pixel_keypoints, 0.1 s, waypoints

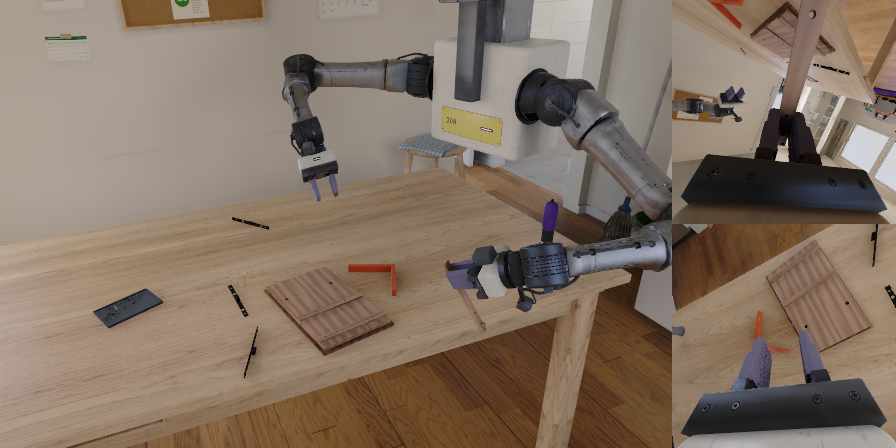R -25 -80 1347, 29 94 -21, -96 27 -9, 36. L 238 101 1025, -71 17 69, -50 57 -66, 15. Base. Camera 763, -4 -90 -43

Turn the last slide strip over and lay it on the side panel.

R473394497500447490479457486 L647550542590545543595536532 B500500500
